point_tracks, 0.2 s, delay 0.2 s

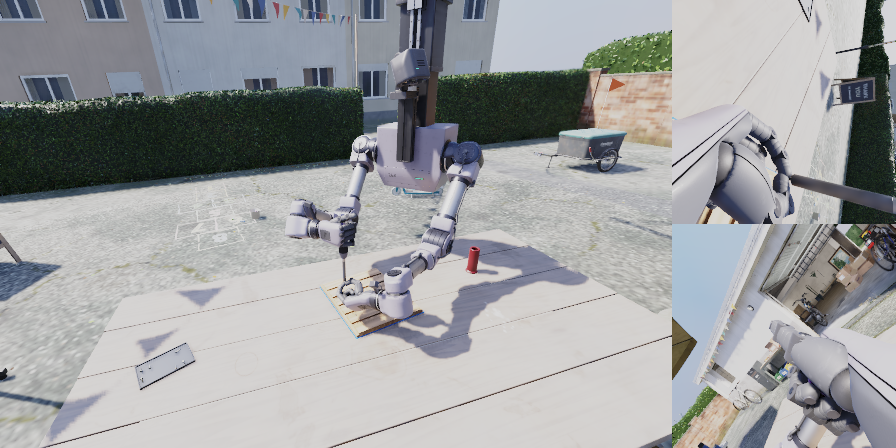R 83 0 966, 96 -18 22, 26 33 -91, 0, tips 65 95 80, 21 35 64, 5 32 59, -11 30 56, -27 40 69. L 29 199 1039, -37 -50 79, 70 -70 -11, 0, tips 15 -42 108, 21 -50 109, 5 -44 67, -12 -41 60, -27 -39 54. Base. Camera 734, -5 -91 -41
0: (324.5, 229.8, 0.940)
1: (360.0, 221.9, 0.975)
2: (362.2, 224.0, 0.957)
3: (0.065, 0.095, 0.080)
4: (0.021, 0.035, 0.064)
5: (0.005, 0.032, 0.059)
6: (-0.011, 0.030, 0.056)
7: (-0.027, 0.040, 0.069)
10: (358.4, 306.5, 0.945)
11: (345.5, 279.4, 1.038)
12: (341.3, 283.4, 1.040)
13: (0.015, -0.042, 0.108)
14: (0.021, -0.050, 0.109)
15: (0.005, -0.044, 0.067)
16: (-0.012, -0.041, 0.060)
17: (-0.027, -0.039, 0.054)
base: (0.000, 0.000, 0.000)

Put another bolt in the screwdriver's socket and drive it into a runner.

0: (324.4, 229.5, 0.940)
1: (360.0, 221.8, 0.975)
2: (362.1, 223.9, 0.957)
3: (0.064, 0.096, 0.080)
4: (0.021, 0.037, 0.061)
5: (0.005, 0.036, 0.056)
6: (-0.011, 0.031, 0.054)
7: (-0.028, 0.041, 0.068)
10: (358.4, 306.2, 0.944)
11: (345.5, 279.2, 1.038)
12: (341.3, 283.2, 1.040)
13: (0.016, -0.046, 0.106)
14: (0.021, -0.047, 0.107)
